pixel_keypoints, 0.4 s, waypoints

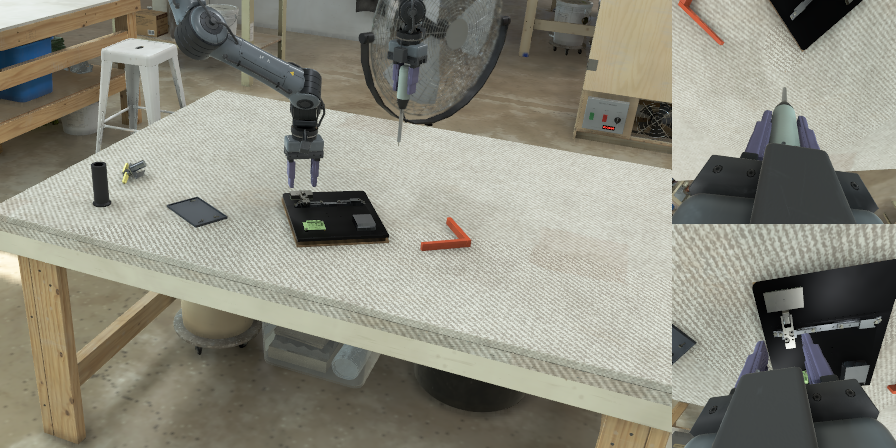R -88 -112 2009, -6 88 47, 97 -6 24, 50. L 185 -369 2068, -5 89 46, -79 -32 53, 35. Base. Camera 1663, 6 -89 -45

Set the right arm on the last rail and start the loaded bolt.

R436370483422435485444425496 L541244478536308475540312482 B500500500
